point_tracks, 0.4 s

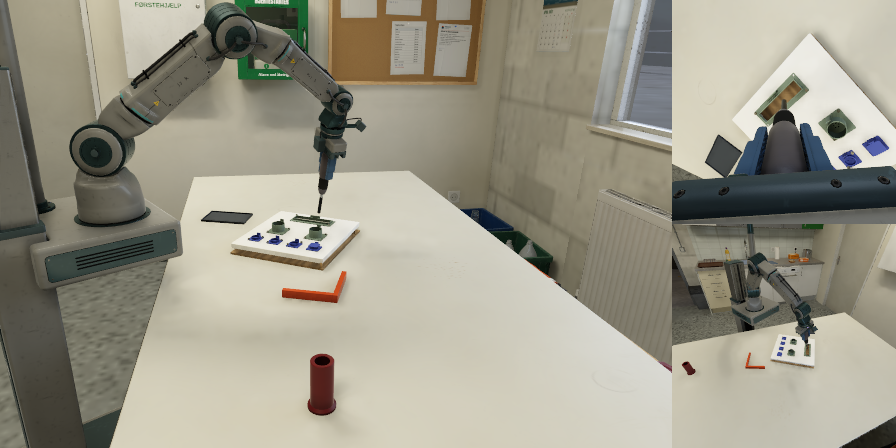R -30 -153 1475, -14 80 58, 46 57 -68, 34. Base. Camera 569, 2 -94 -34
0: (330.5, 133.7, 1.405)
1: (320.8, 166.3, 1.493)
2: (329.0, 175.5, 1.456)
base: (0.000, 0.000, 0.000)

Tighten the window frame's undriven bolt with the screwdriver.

0: (304.3, 121.4, 1.483)
1: (302.2, 159.5, 1.542)
2: (305.1, 161.4, 1.526)
